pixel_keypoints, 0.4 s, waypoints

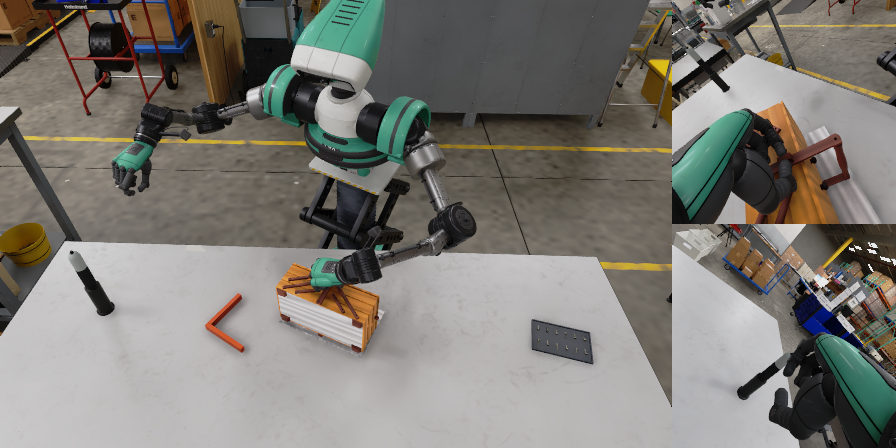R -533 -79 1197, -18 90 41, -28 35 -89, 8, tips 18 31 107, 18 63 108, 7 44 74, -10 40 66, -21 39 60. L -15 150 1150, 4 55 83, 91 32 -26, 0, tips 18 -36 106, 19 -55 107, 7 -45 63, -10 -43 56, -22 -42 51. Base. Camera 1053, -1 -73 -69

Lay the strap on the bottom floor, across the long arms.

R300390500303453497298456503t500500500i500500500m500499500r500500500l500500500 L490552499499589499489583500t500502500i500498500m500500500r500500500l501501500 B500500499
